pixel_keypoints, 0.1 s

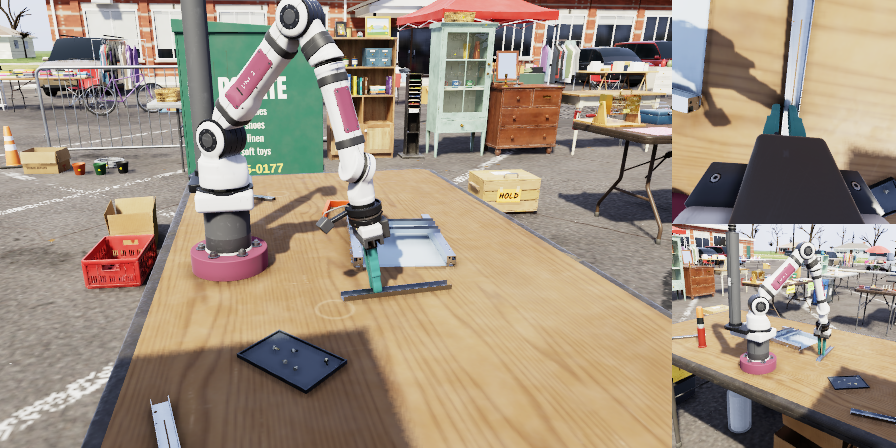R 79 120 1005, 17 92 36, 24 31 -92, 11. Camera 455, 0 -95 -32

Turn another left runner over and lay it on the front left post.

R530509502536586501541595501
